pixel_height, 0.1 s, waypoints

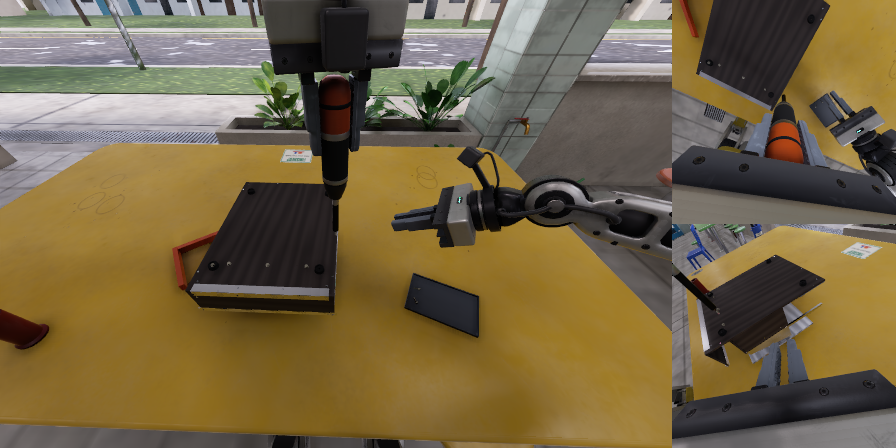R 123 299 304, -76 54 35, 45 5 89, 11. L -2 117 254, 1 100 1, 97 -1 23, 34. Base. Head 0 45. Camera 481, 0 71 71, 100 0 0

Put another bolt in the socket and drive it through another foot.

R405225174494524491500 L310175330500504500490 B500500500 E501500
